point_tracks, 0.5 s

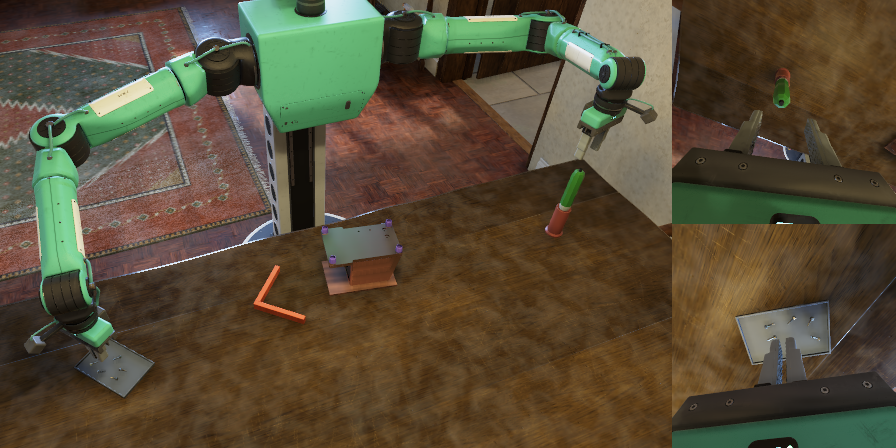R -500 274 1148, -2 70 71, -88 -35 32, 6. L 621 -184 1339, -3 70 71, -81 40 -43, 54. Camera 1096, 2 -71 -71
0: (80.6, 319.6, 1.063)
1: (103.0, 355.1, 1.144)
2: (93.8, 349.8, 1.152)
10: (605.7, 106.9, 1.253)
11: (577.7, 153.6, 1.323)
12: (596.1, 143.5, 1.354)

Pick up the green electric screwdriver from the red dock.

0: (80.6, 319.5, 1.063)
1: (103.3, 355.2, 1.144)
2: (93.4, 349.5, 1.153)
10: (602.9, 114.5, 1.269)
11: (576.9, 161.2, 1.336)
12: (592.6, 149.7, 1.372)
